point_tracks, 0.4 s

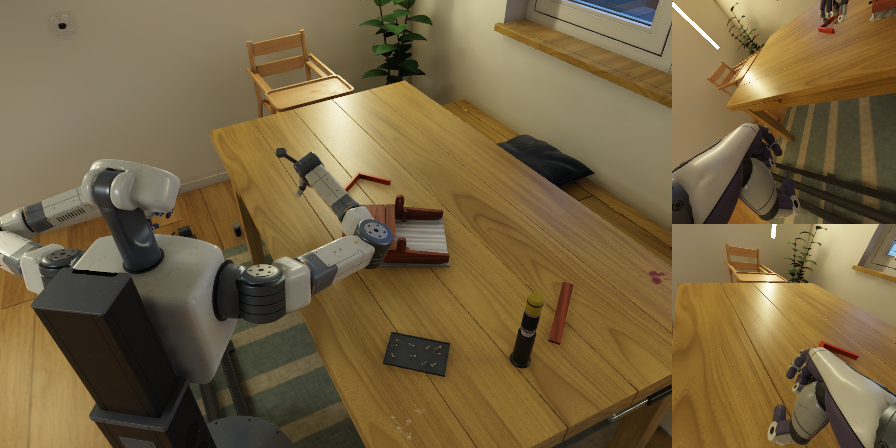R -105 -113 1652, -32 61 73, 43 -59 68, 25, tips 16 19 106, 16 75 107, 7 44 74, -10 41 66, -22 39 59. L -528 -1 1540, 7 77 63, -43 59 -68, 22, tips 17 -21 106, 17 -72 107, 6 -44 74, -10 -41 66, -21 -39 59. Base. Camera 1037, -7 -77 -63
0: (313.4, 163.2, 1.565)
1: (299.6, 192.4, 1.637)
2: (306.2, 184.8, 1.668)
3: (0.016, 0.019, 0.106)
4: (0.016, 0.075, 0.107)
5: (0.007, 0.044, 0.074)
6: (-0.010, 0.041, 0.066)
7: (-0.022, 0.039, 0.059)
10: (150.2, 190.7, 1.465)
11: (157.3, 226.7, 1.526)
12: (166.5, 218.7, 1.555)
13: (0.017, -0.021, 0.106)
14: (0.017, -0.072, 0.107)
15: (0.006, -0.044, 0.074)
16: (-0.010, -0.041, 0.066)
17: (-0.021, -0.039, 0.059)
base: (0.000, 0.000, 0.000)

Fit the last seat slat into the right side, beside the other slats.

0: (328.8, 163.9, 1.535)
1: (314.4, 193.3, 1.609)
2: (321.7, 186.0, 1.638)
5: (0.007, 0.043, 0.074)
7: (-0.021, 0.040, 0.058)
10: (150.2, 190.7, 1.465)
11: (157.3, 226.8, 1.526)
12: (166.5, 218.6, 1.555)
16: (-0.010, -0.041, 0.065)
